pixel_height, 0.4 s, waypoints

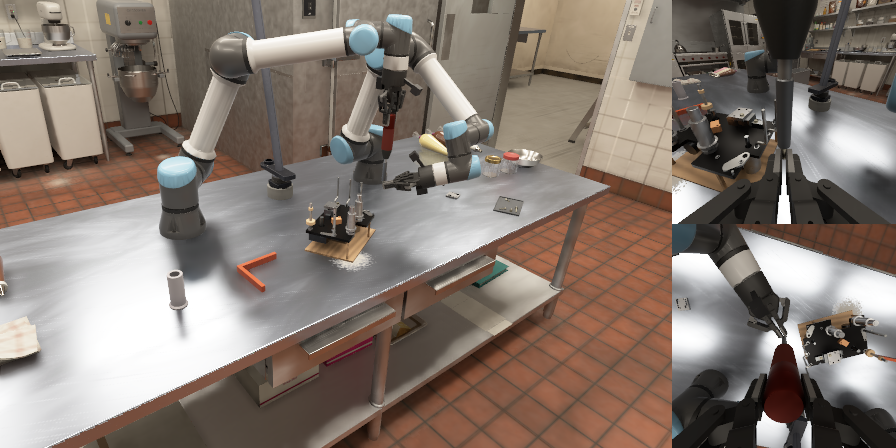R 188 391 1498, -1 100 0, -60 0 -80, 37. L 210 621 1494, -95 31 12, 12 0 99, 4. Camera 775, 2 46 89, 100 -4 0

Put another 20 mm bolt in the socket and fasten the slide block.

R389116384500500500464 L389184153500500501514
